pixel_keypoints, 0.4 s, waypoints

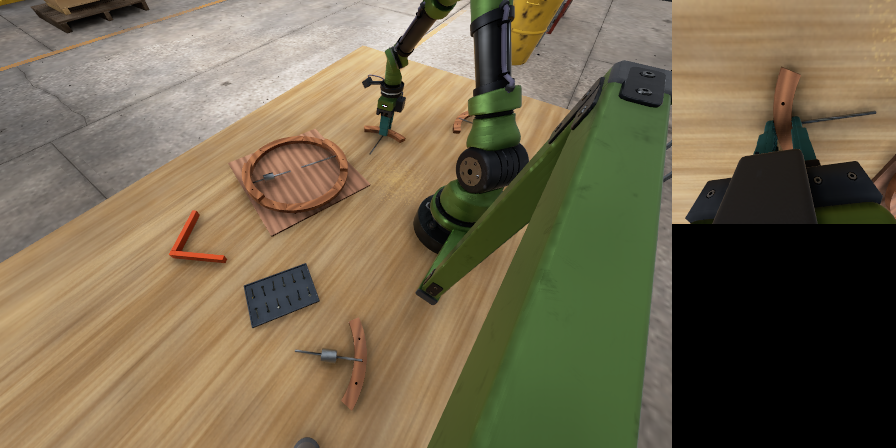R 172 -330 836, 3 57 82, -46 74 -49, 23. Camera 534, 0 -55 -83

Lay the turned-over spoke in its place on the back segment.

R554296480550348476548353489
